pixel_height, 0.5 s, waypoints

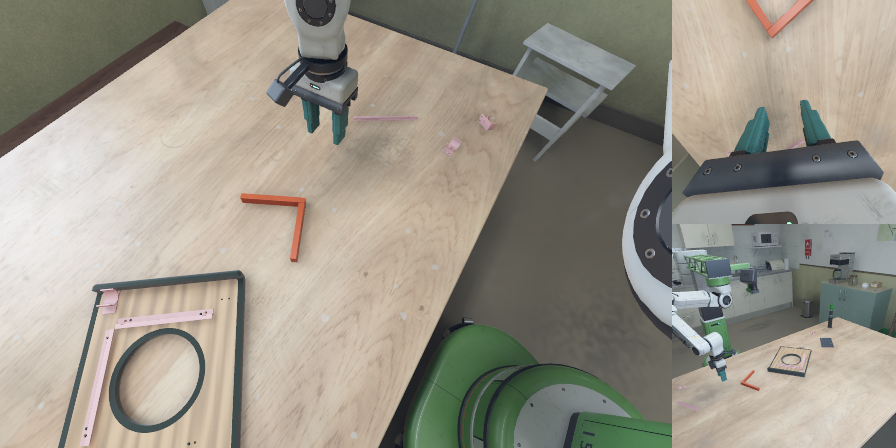R -18 412 403, 0 100 -1, -86 1 51, 45. Base. Head -57 63. Camera 536, 0 89 45, 100 0 0

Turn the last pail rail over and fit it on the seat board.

R368090122501580500500 B500500500
